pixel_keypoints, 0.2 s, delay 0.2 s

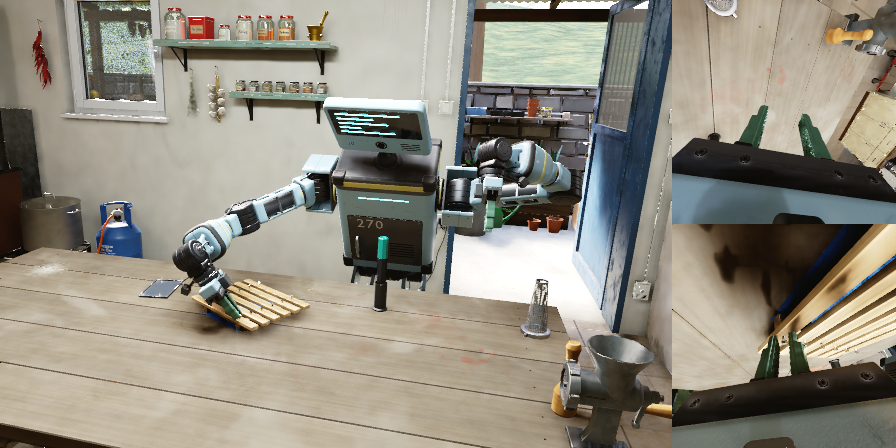R -283 252 1481, 56 79 23, -1 -27 96, 14. L 412 5 1409, -12 98 -16, -21 -18 -96, 44. Base. Camera 691, 3 -96 -26

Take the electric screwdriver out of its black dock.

R374579499399632499401624499 L654434499 B500500500
